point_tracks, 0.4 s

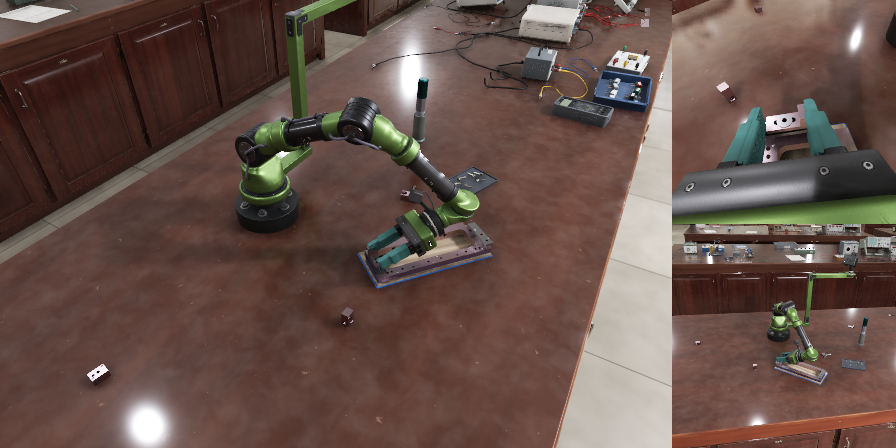R 97 68 1097, -86 50 2, -32 -59 74, 45. Camera 1572, -2 -77 -63
0: (423.8, 226.5, 1.094)
1: (383.6, 262.5, 1.073)
2: (372.4, 244.1, 1.121)

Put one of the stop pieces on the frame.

0: (424.2, 228.3, 1.097)
1: (385.2, 266.3, 1.070)
2: (371.6, 243.9, 1.128)
